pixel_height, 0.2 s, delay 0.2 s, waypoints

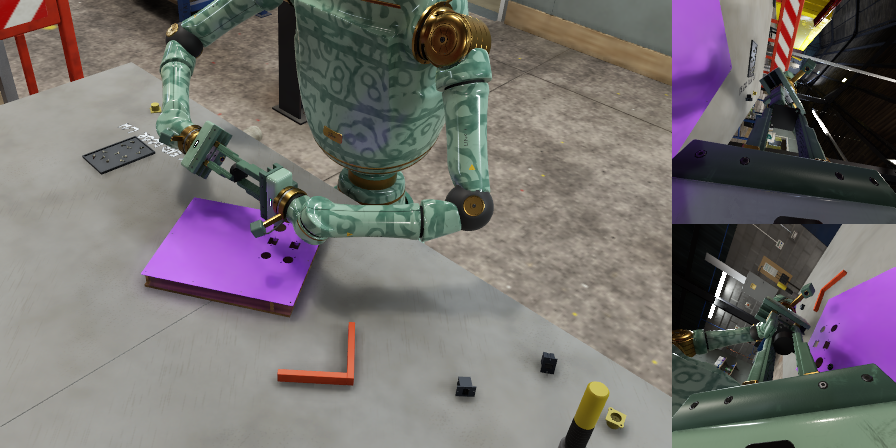R -175 817 1190, 71 0 -70, -50 71 -50, 26. L -155 817 1171, -73 -1 68, 0 -100 -1, 33. Base. Camera 972, 3 63 78, 100 -4 0

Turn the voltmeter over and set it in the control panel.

R233168155500500499515 L243174155500501500467
